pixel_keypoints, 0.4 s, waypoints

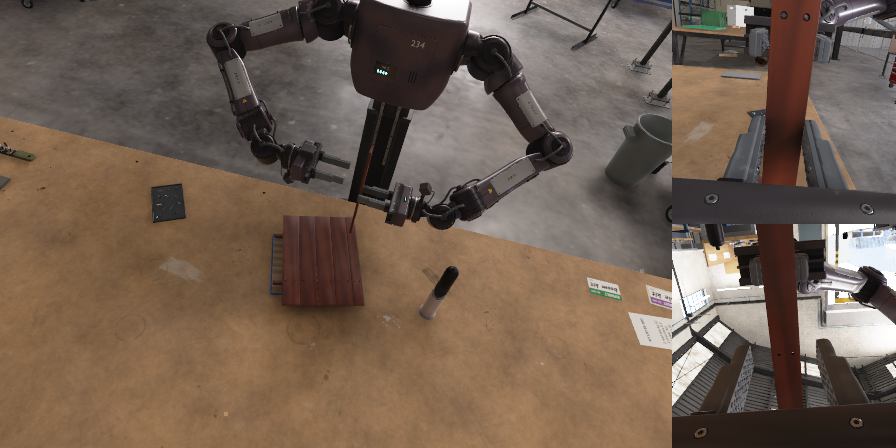R 17 -133 1057, 95 29 -8, 28 -72 63, 49. L 73 -78 1095, -96 -28 8, 27 -73 63, 28. Base. Camera 1038, 12 -63 -77

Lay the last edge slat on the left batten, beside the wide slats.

R461401500502434500509408500 L570473500529446498525462502 B503483537
